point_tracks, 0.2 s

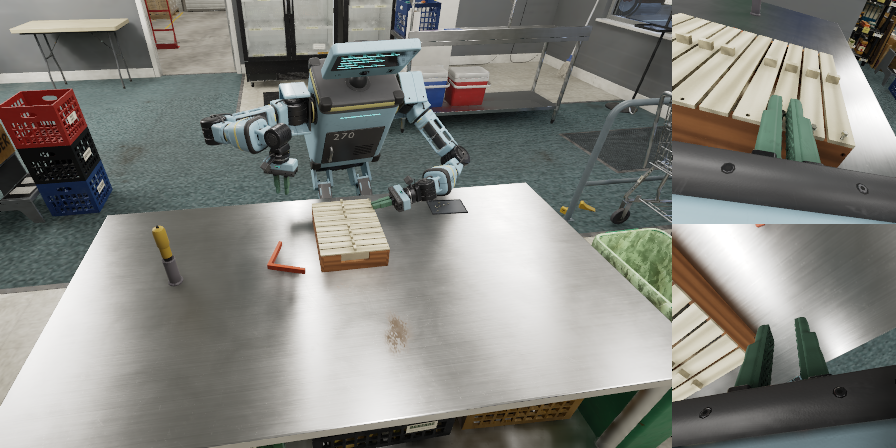R -193 -122 1407, -1 81 59, -97 -15 18, 22. L 148 -72 1477, -96 28 -8, -23 -58 78, 6. Base. Camera 1681, 0 -80 -60
0: (279.0, 159.1, 1.336)
1: (287.0, 189.9, 1.403)
2: (276.1, 188.4, 1.411)
10: (403.9, 195.4, 1.487)
11: (373.0, 202.2, 1.487)
12: (375.1, 206.0, 1.467)
base: (0.000, 0.000, 0.000)

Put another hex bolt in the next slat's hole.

0: (279.0, 159.1, 1.336)
1: (287.0, 190.0, 1.403)
2: (276.0, 188.5, 1.410)
10: (403.9, 195.8, 1.488)
11: (373.2, 203.1, 1.486)
12: (374.9, 206.0, 1.471)
